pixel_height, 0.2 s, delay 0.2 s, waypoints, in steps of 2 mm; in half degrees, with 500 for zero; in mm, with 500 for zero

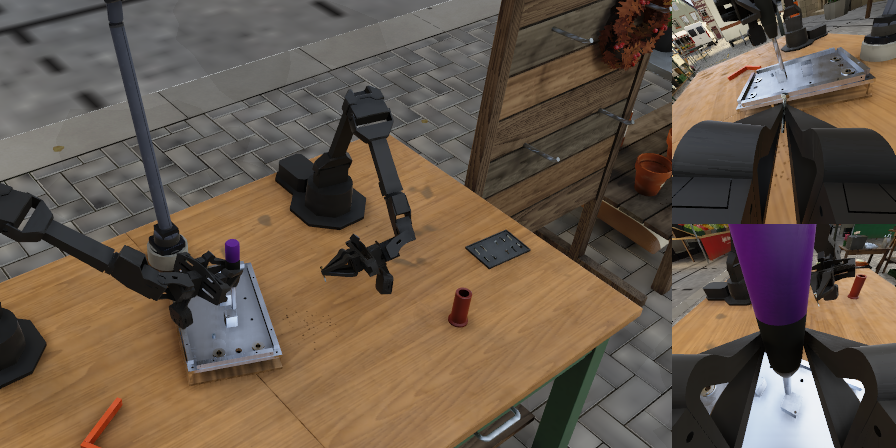R -138 1240 1364, 67 34 66, 71 -1 -71, 31. L 67 1309 1448, -89 27 -38, -28 33 90, 2. Camera 2194, 4 63 78, 100 -7 0

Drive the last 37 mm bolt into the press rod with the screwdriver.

R233269477501501499490 L304276443518507522498
